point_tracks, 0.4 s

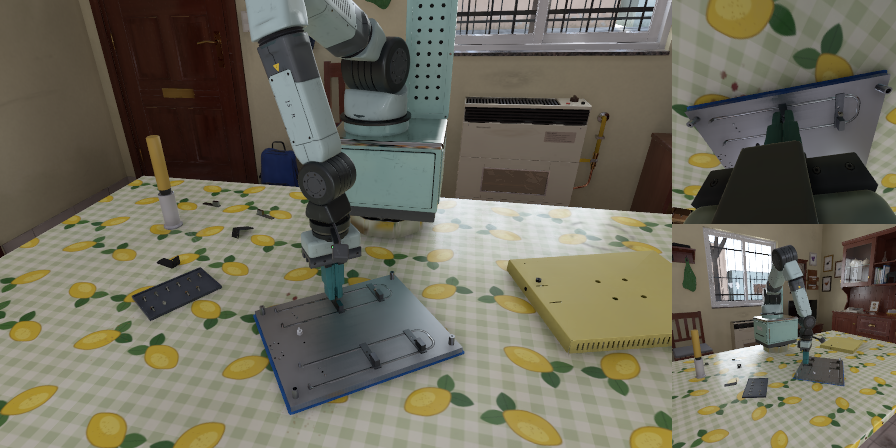R -5 122 813, 4 88 47, 93 -21 31, 5. Camera 1282, -4 -88 -46
0: (329.5, 232.1, 0.757)
1: (326.2, 290.5, 0.809)
2: (338.6, 287.1, 0.816)

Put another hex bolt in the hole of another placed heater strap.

0: (329.9, 233.9, 0.757)
1: (327.8, 291.8, 0.810)
2: (337.8, 289.0, 0.816)
